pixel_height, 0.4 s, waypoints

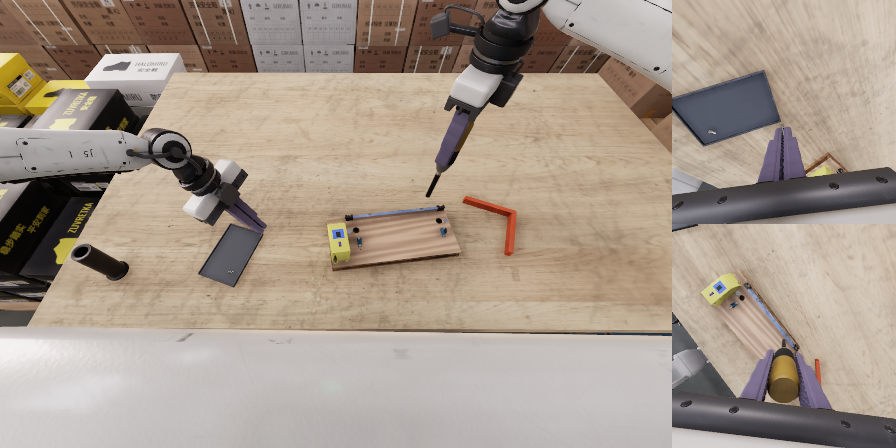R 216 362 381, 0 100 0, 63 0 78, 34. L -187 548 326, 36 93 -2, 42 -14 89, 2. Base. Camera 596, 0 86 52, 100 0 0

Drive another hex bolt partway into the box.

R446155239499518500490 L288205065533552485501 B500500500
